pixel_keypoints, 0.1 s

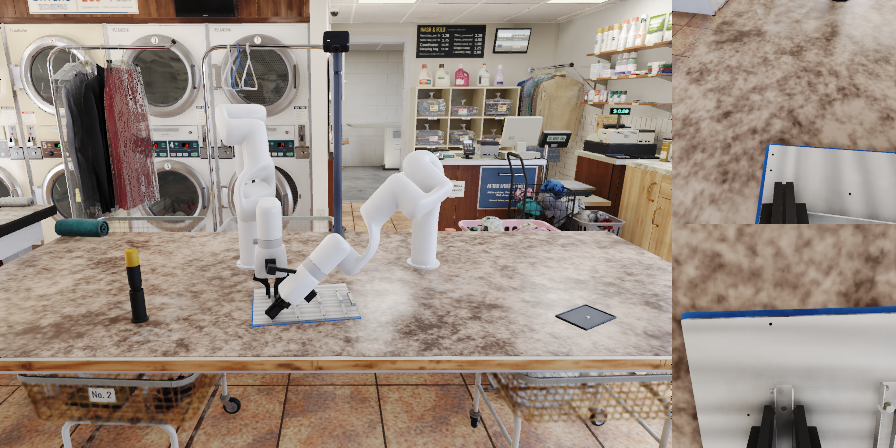R -204 210 1449, 0 96 28, 99 -4 12, 11. L -177 246 1303, -71 71 0, -24 -24 94, 0. Camera 627, 0 -96 -27

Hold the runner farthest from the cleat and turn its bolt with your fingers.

R434544500433597500439596499 L469594508440636509441640510
